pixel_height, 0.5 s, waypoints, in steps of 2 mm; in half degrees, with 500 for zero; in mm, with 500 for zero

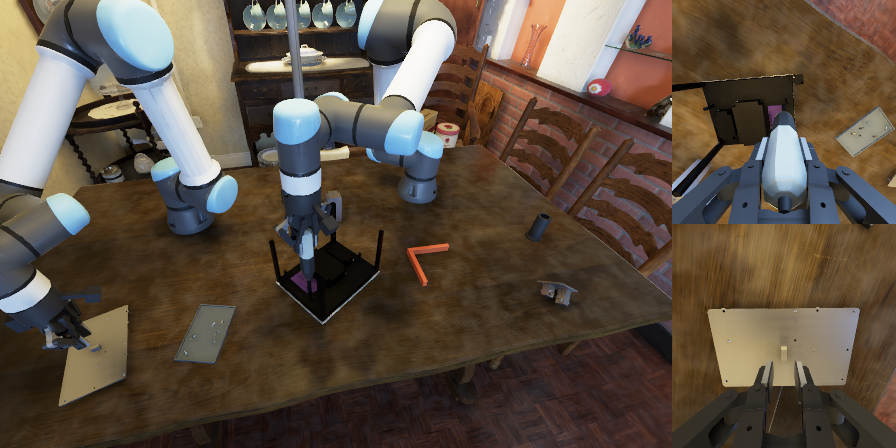R -560 613 337, 6 100 2, 44 -1 -90, 24. L -68 468 480, -1 100 -1, -75 -1 -66, 32. Camera 1446, 0 66 76, 100 0 0

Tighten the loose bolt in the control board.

R078334417 L305240489500500500490
